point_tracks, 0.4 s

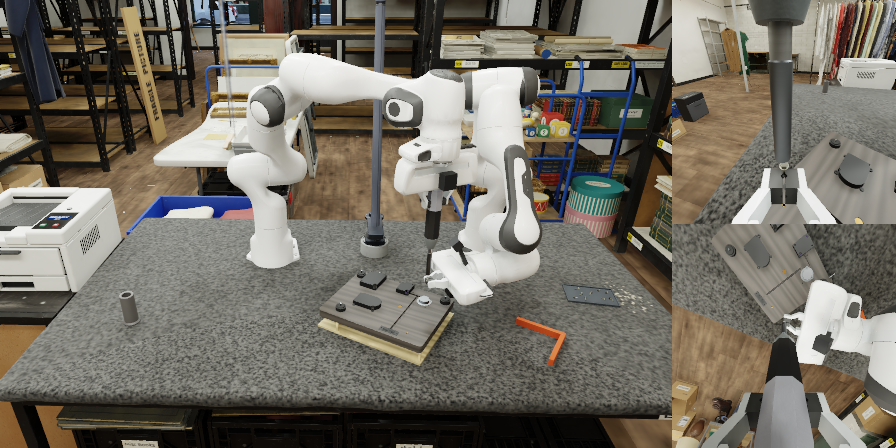R 227 -53 1139, 1 90 43, 92 -18 36, 32. L 237 143 1240, -97 18 -17, -23 -42 88, 2. Camera 879, 0 -90 -44
0: (438.4, 149.4, 1.087)
1: (424.2, 201.8, 1.130)
2: (443.6, 198.1, 1.149)
10: (474.2, 271.0, 1.260)
11: (428.1, 278.2, 1.250)
12: (431.5, 282.7, 1.230)

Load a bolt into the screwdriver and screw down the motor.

0: (438.4, 151.5, 1.090)
1: (426.2, 203.3, 1.134)
2: (441.8, 200.4, 1.149)
10: (474.1, 271.0, 1.260)
11: (427.9, 278.0, 1.250)
12: (431.6, 282.8, 1.230)
